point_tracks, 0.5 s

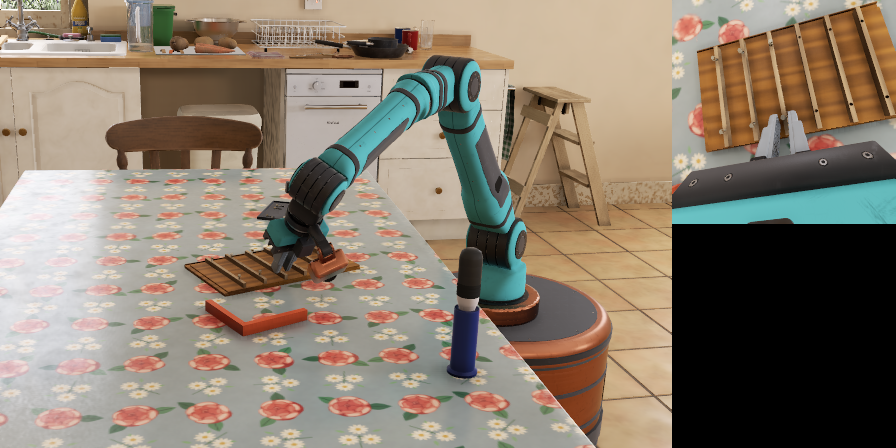R -106 80 1750, -33 65 68, 83 -15 54, 13. Base. Camera 1395, 3 -95 -30
0: (299.3, 223.6, 1.668)
1: (273.6, 265.2, 1.741)
2: (288.1, 262.2, 1.759)
base: (0.000, 0.000, 0.000)

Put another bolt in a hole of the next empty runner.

0: (299.3, 223.7, 1.668)
1: (273.6, 265.2, 1.741)
2: (288.1, 262.2, 1.759)
